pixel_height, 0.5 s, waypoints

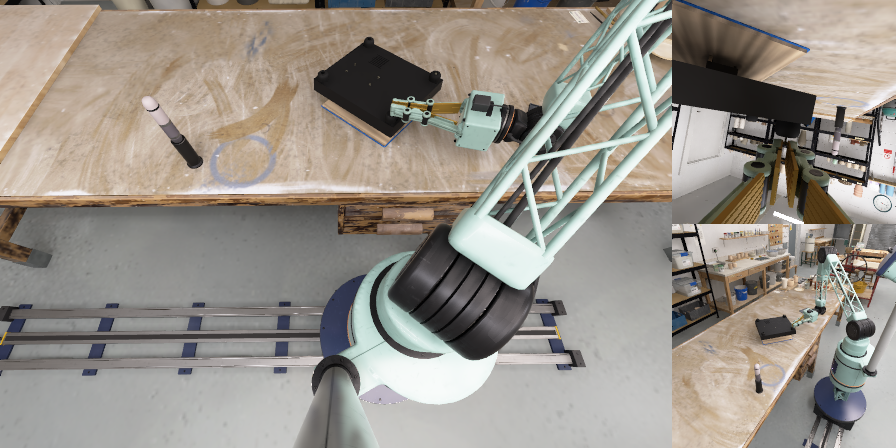R 171 507 579, -94 10 34, -34 3 -94, 6. Base. Head -26 65. Camera 653, 0 91 42, 100 0 0

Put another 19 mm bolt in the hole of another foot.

R398108143500502499498
